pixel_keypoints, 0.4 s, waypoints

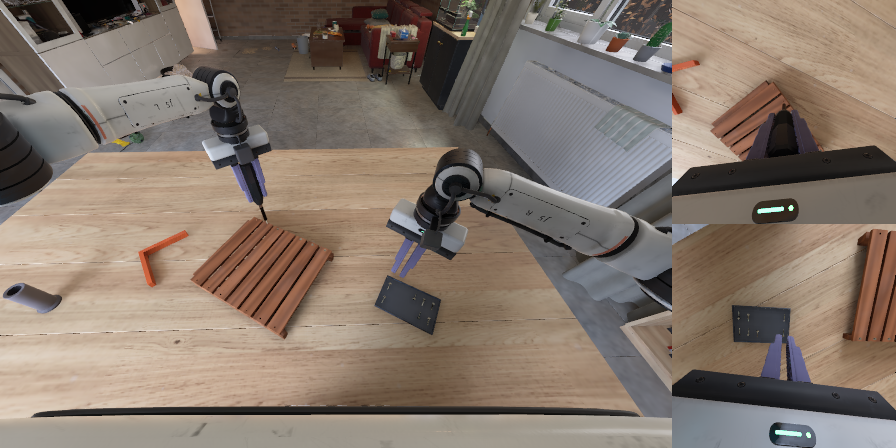R 149 103 518, -12 68 72, -83 -47 30, 10. L -216 -82 607, 1 65 76, 82 -44 36, 29. Base. Head 0 50. Camera 579, 0 -64 -77

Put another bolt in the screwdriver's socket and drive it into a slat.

R600554595590597586576586590 L405394497423451489416455506
